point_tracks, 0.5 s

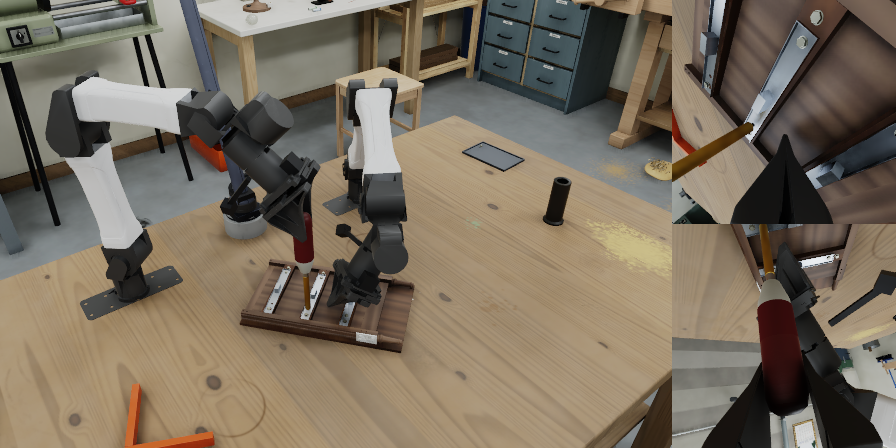R -57 11 975, 71 65 27, 22 -56 80, 35. L -10 149 1089, -50 82 26, 84 40 38, 0. Camera 782, -2 -82 -58
0: (250.2, 182.4, 0.942)
1: (297.7, 238.5, 0.953)
2: (306.2, 220.3, 0.996)
10: (361.9, 249.5, 1.058)
11: (334.1, 301.7, 1.092)
12: (325.4, 298.2, 1.085)

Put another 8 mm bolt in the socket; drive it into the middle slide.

0: (250.5, 183.7, 0.943)
1: (298.4, 238.9, 0.956)
2: (306.0, 222.3, 0.995)
10: (362.5, 250.5, 1.061)
11: (334.4, 302.4, 1.095)
12: (325.7, 298.8, 1.088)
